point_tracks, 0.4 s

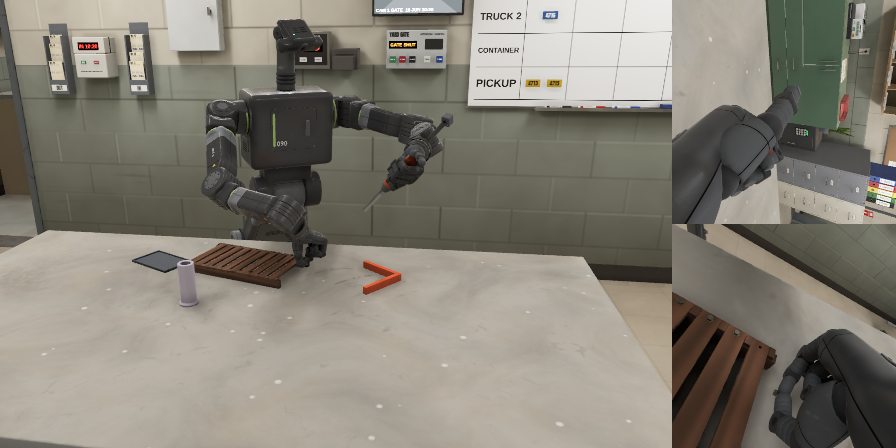R -79 115 1580, 2 92 39, 51 -35 78, 0, tips 18 39 106, 19 51 108, 7 44 64, -10 42 58, -21 41 52. L 117 -146 1305, -79 -8 -61, -30 -81 50, 0, tips 67 -94 79, 22 -45 76, 5 -40 72, -12 -40 71, -30 -51 77. Base. Camera 618, -1 -95 -31
0: (304.2, 224.9, 1.532)
1: (304.0, 266.7, 1.572)
2: (308.1, 263.7, 1.588)
3: (0.018, 0.039, 0.106)
4: (0.019, 0.051, 0.108)
5: (0.007, 0.044, 0.064)
6: (-0.010, 0.042, 0.058)
7: (-0.021, 0.041, 0.052)
10: (423.9, 165.5, 1.378)
11: (385.2, 154.8, 1.310)
12: (388.3, 161.5, 1.300)
13: (0.067, -0.094, 0.079)
14: (0.022, -0.045, 0.076)
15: (0.005, -0.040, 0.072)
16: (-0.012, -0.040, 0.071)
17: (-0.030, -0.051, 0.077)
base: (0.000, 0.000, 0.000)

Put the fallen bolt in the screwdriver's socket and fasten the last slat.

0: (312.1, 208.2, 1.506)
1: (308.7, 246.3, 1.569)
2: (313.8, 243.2, 1.582)
3: (0.019, 0.043, 0.105)
4: (0.020, 0.046, 0.105)
5: (0.007, 0.045, 0.063)
6: (-0.010, 0.043, 0.056)
7: (-0.021, 0.042, 0.051)
10: (424.1, 165.3, 1.378)
11: (385.5, 154.8, 1.310)
12: (388.6, 161.5, 1.300)
13: (0.065, -0.096, 0.079)
14: (0.022, -0.046, 0.073)
15: (0.005, -0.041, 0.068)
16: (-0.012, -0.040, 0.069)
17: (-0.029, -0.050, 0.076)
